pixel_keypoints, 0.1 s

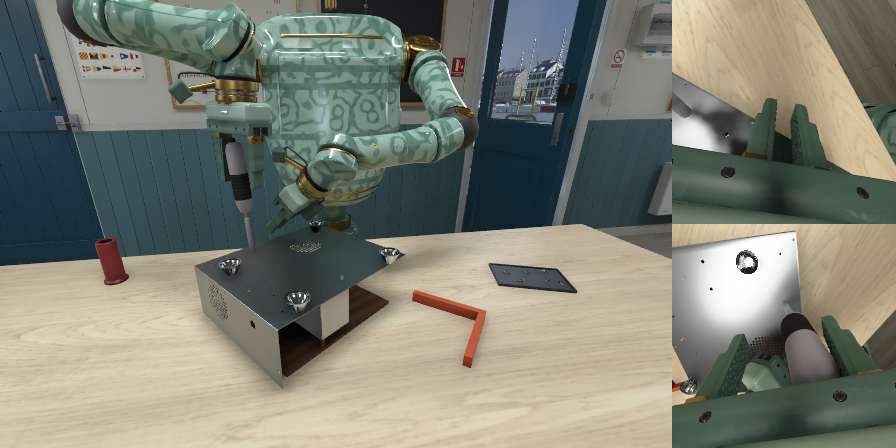R -163 -80 541, -4 94 34, -79 -24 57, 70. L -128 0 670, -63 56 53, 43 -32 84, 16. Base. Camera 364, -1 -94 -35

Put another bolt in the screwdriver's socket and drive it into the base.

R400319506421436506389424506 L474444493451490517431507467 B500500500
